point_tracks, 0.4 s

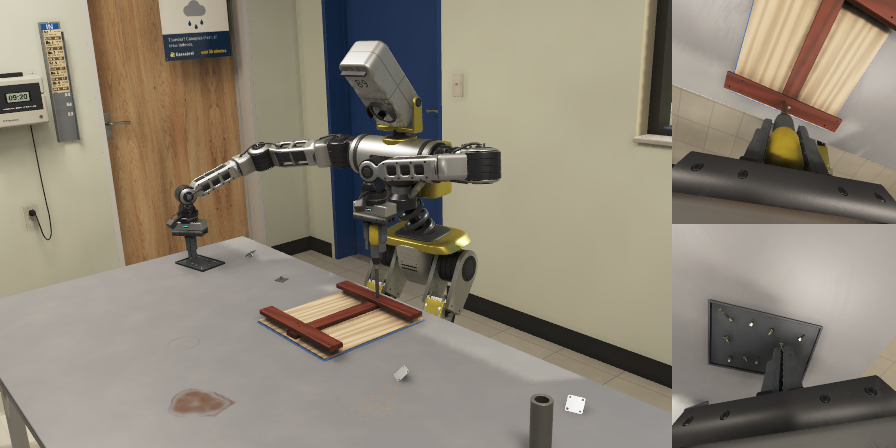R -483 104 2338, 5 96 29, -97 -2 25, 2. L 106 59 1844, 4 96 28, -74 -16 65, 34. Base. Camera 1529, -5 -96 -29
0: (187.7, 219.7, 2.303)
1: (194.6, 253.9, 2.335)
2: (188.7, 253.7, 2.340)
10: (373.4, 201.5, 1.810)
11: (366.8, 243.3, 1.862)
12: (382.8, 246.9, 1.827)
base: (0.000, 0.000, 0.000)

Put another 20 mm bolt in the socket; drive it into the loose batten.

0: (194.1, 215.7, 2.266)
1: (204.1, 250.6, 2.287)
2: (198.4, 251.4, 2.291)
10: (372.3, 193.1, 1.805)
11: (367.0, 235.5, 1.853)
12: (380.1, 238.4, 1.824)
